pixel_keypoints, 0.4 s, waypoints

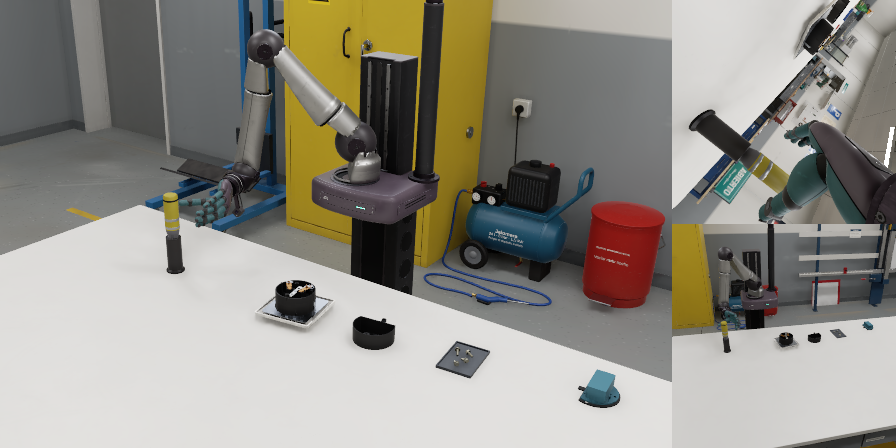R -373 -30 1955, -86 24 -46, 52 45 -73, 96, tips 15 -12 123, 21 104 125, 4 106 125, -13 106 122, -28 104 102. Base. Camera 880, 1 -92 -38

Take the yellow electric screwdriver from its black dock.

R359482473306483473322513471t500500501i500502499m500501500r500500500l500500500
